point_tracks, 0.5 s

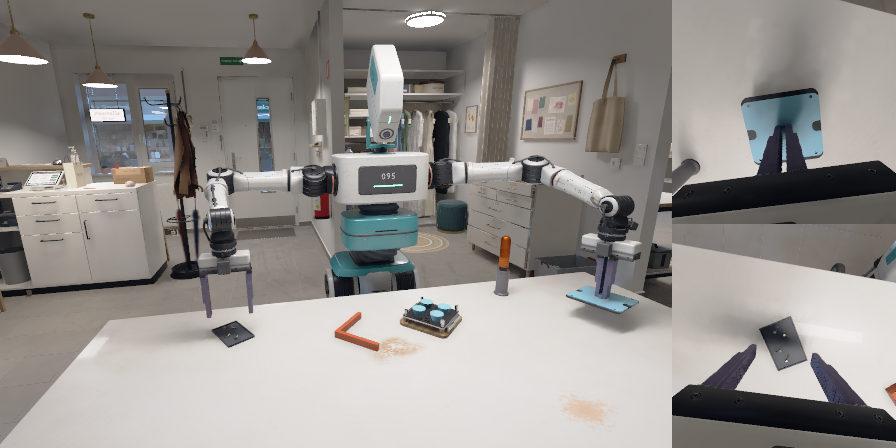R -295 240 989, 2 97 23, 98 -7 18, 100. L 779 202 1036, 2 97 23, 51 18 -84, 7. Base. Camera 535, -2 -97 -24
0: (225.0, 268.6, 0.961)
1: (206.7, 311.5, 0.978)
2: (251.3, 306.6, 1.000)
10: (607.7, 252.9, 1.009)
11: (606.9, 293.7, 1.025)
12: (596.3, 290.5, 1.048)
base: (0.000, 0.000, 0.000)

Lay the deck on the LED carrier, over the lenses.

0: (225.0, 268.6, 0.961)
1: (206.6, 311.5, 0.978)
2: (251.4, 306.6, 1.000)
10: (576.8, 244.7, 0.993)
11: (574.9, 285.6, 1.014)
12: (567.1, 283.4, 1.030)
